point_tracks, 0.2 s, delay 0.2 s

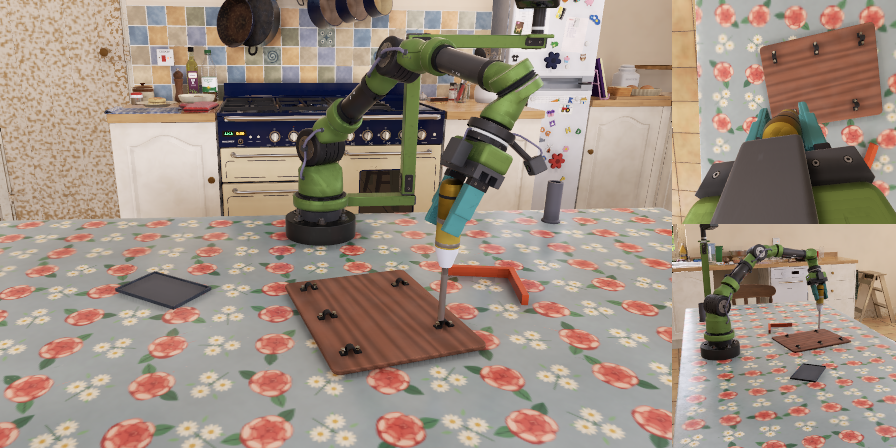R 159 -4 801, -44 89 13, -31 -29 91, 41. Camera 433, 1 -95 -31
0: (482.0, 145.9, 0.785)
1: (453.9, 226.5, 0.773)
2: (433.6, 214.7, 0.828)

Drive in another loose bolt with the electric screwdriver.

0: (479.4, 147.4, 0.792)
1: (444.7, 223.3, 0.799)
2: (437.7, 219.2, 0.818)
